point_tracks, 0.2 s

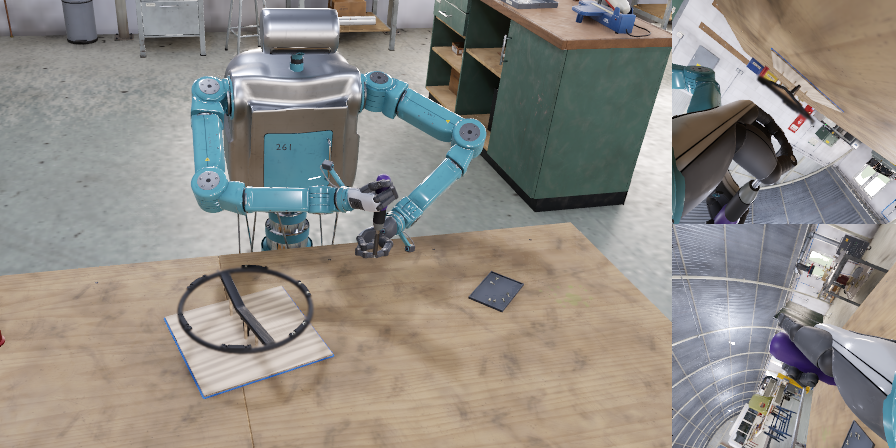R 160 -96 1637, 91 -41 1, 24 52 -82, 0, tips 66 96 78, 21 30 77, 5 27 64. L 96 79 1725, 3 45 -89, 100 -8 -1, 0, tips 20 -40 106, 19 -53 107, 7 -45 63. Base. Camera 1093, 5 -85 -52
0: (356.3, 203.4, 1.636)
1: (401.2, 180.5, 1.645)
2: (403.9, 184.6, 1.629)
3: (0.066, 0.096, 0.078)
4: (0.021, 0.030, 0.077)
5: (0.005, 0.027, 0.064)
10: (369.9, 232.3, 1.831)
11: (377.5, 254.4, 1.724)
12: (369.5, 255.0, 1.725)
13: (0.020, -0.040, 0.106)
14: (0.019, -0.053, 0.107)
15: (0.007, -0.045, 0.063)
base: (0.000, 0.000, 0.000)

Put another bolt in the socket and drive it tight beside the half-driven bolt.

0: (355.7, 200.6, 1.632)
1: (400.6, 177.5, 1.641)
2: (403.3, 181.5, 1.625)
3: (0.064, 0.095, 0.080)
4: (0.022, 0.031, 0.066)
5: (0.006, 0.033, 0.057)
10: (370.0, 231.9, 1.831)
11: (377.6, 254.2, 1.724)
12: (369.5, 254.8, 1.725)
13: (0.018, -0.044, 0.104)
14: (0.019, -0.050, 0.105)
15: (0.007, -0.045, 0.064)
